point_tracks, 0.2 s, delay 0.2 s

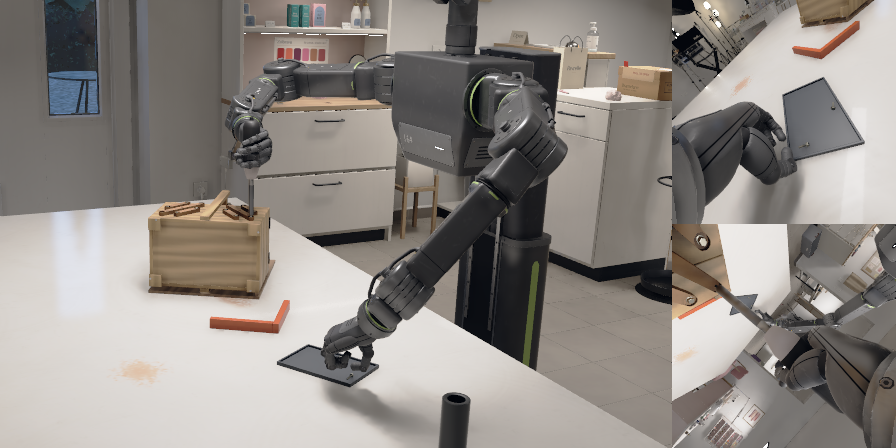R -188 -123 1717, -41 41 -81, 90 30 -31, 0, tips 13 39 102, 17 47 104, 4 28 97, -11 39 103, -24 40 91. L 18 240 1418, 2 89 46, 96 11 -26, 4, tips 14 -28 90, 15 -51 92, 5 -37 62, -8 -34 55, -18 -33 50. Base. Camera 622, 4 -97 -26
0: (268.8, 140.3, 1.814)
1: (235.6, 159.3, 1.720)
2: (244.4, 162.2, 1.714)
3: (0.013, 0.039, 0.102)
4: (0.017, 0.047, 0.104)
5: (0.004, 0.028, 0.097)
6: (-0.011, 0.039, 0.103)
7: (-0.024, 0.040, 0.091)
10: (344.8, 307.6, 1.363)
11: (353.1, 370.7, 1.414)
12: (339.2, 368.5, 1.421)
13: (0.014, -0.028, 0.090)
14: (0.015, -0.051, 0.092)
15: (0.005, -0.037, 0.062)
16: (-0.008, -0.034, 0.055)
17: (-0.018, -0.033, 0.050)
base: (0.000, 0.000, 0.000)

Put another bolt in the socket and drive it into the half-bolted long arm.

0: (268.7, 142.0, 1.815)
1: (235.5, 161.3, 1.721)
2: (244.2, 164.1, 1.715)
3: (0.012, 0.058, 0.093)
4: (0.017, 0.035, 0.099)
5: (0.005, 0.025, 0.094)
7: (-0.024, 0.038, 0.090)
10: (344.7, 307.7, 1.362)
11: (353.1, 370.8, 1.414)
12: (339.1, 368.6, 1.421)
17: (-0.018, -0.033, 0.049)
